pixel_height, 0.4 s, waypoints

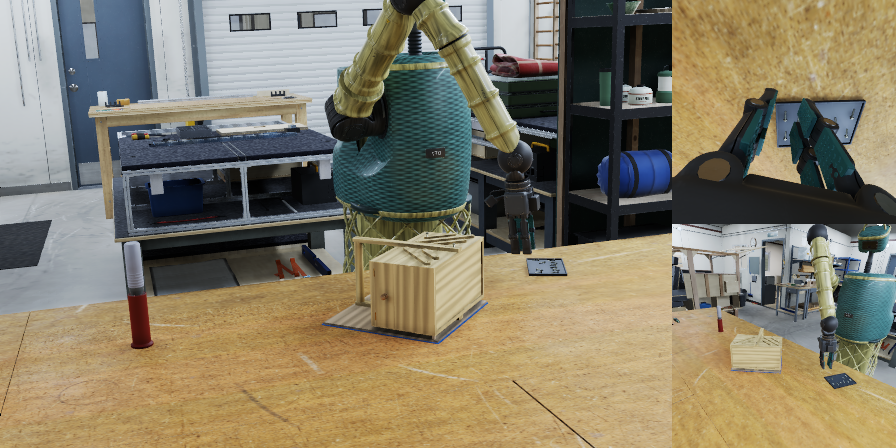R 456 545 2033, 10 99 4, 45 -8 89, 27. Base. Camera 626, -1 22 97, 100 5 0

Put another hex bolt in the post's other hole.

R528256040496474513500 B500500500
